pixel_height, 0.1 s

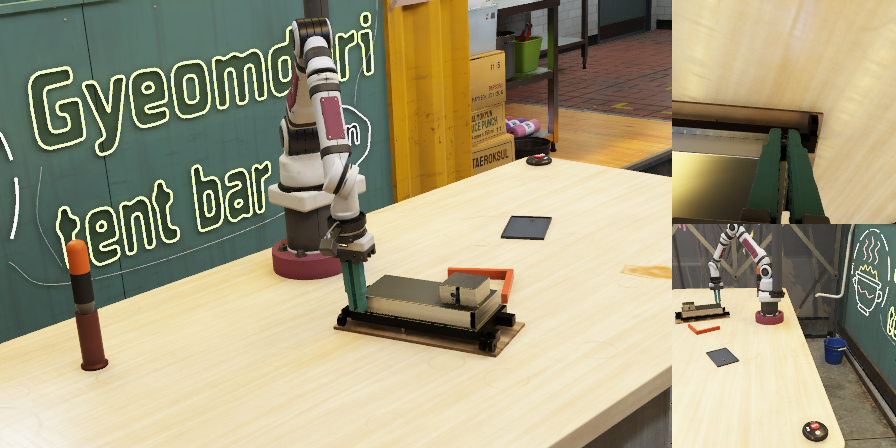R -10 695 1649, 6 99 9, -86 0 51, 6. Camera 748, -2 31 95, 100 7 0

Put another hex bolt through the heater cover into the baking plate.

R357304051501500499499
